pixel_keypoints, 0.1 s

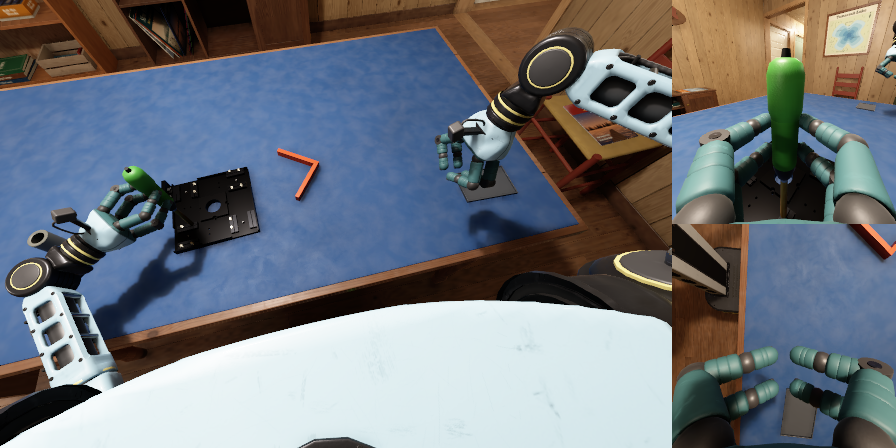R 225 -95 513, -25 50 83, -33 -85 42, 9, tips 19 -13 109, 19 13 109, -19 13 109, -19 -13 109. L -372 -59 529, 62 -71 34, 79 56 -27, 22, tips 19 20 130, 19 -18 130, -19 -18 130, -19 20 131. Base. Camera 1370, 0 -44 -90

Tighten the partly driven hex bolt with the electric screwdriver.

R656353501614433503608419498t500500500i500499500m500500500r500500500 L266521508324463512316453505t500472486i501538477m501539476r501456470 B500500500
